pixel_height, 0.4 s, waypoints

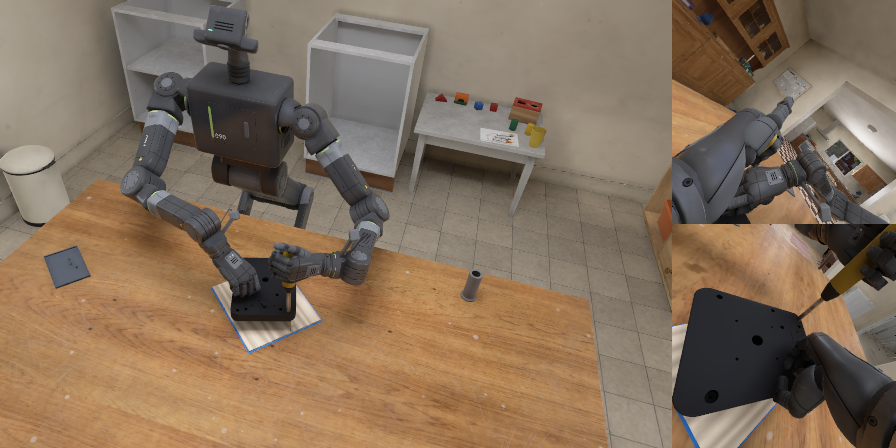R -178 1048 936, 1 100 -1, 86 -1 -51, 4, tips 17 33 106, 18 60 108, 6 44 74, -10 40 66, -21 39 59. L -101 846 902, -88 -12 47, 44 17 88, 0, tips 67 -94 80, 21 -43 79, 5 -39 76, -11 -36 74, -29 -45 75. Base. Camera 1126, 5 65 76, 100 -7 0

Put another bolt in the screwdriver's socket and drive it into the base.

R242291071501500501502t500500500i498504503m500500500r500500500l500500500 L269246280500500500501t498500500i500500497m500500494r500499496l500500498 B500500500
